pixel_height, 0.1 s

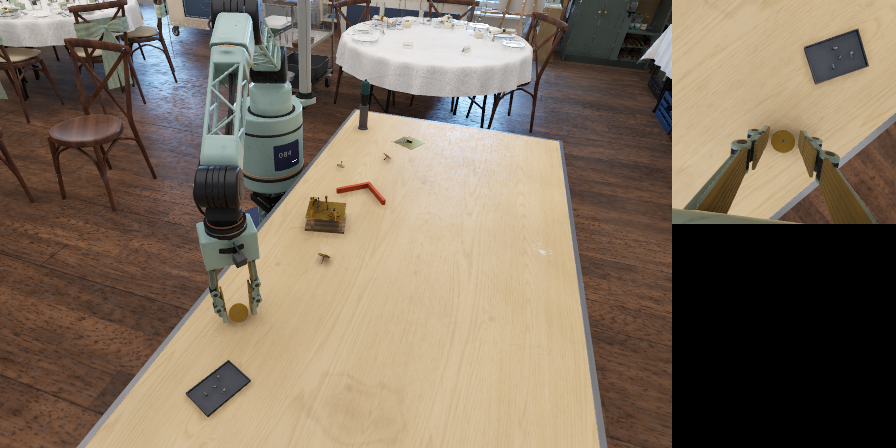R -219 821 760, 1 100 -4, -93 0 -38, 58. Base. Camera 867, 1 59 80, 100 -2 0

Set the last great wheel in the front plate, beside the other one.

R238309037500500500500 B500500500
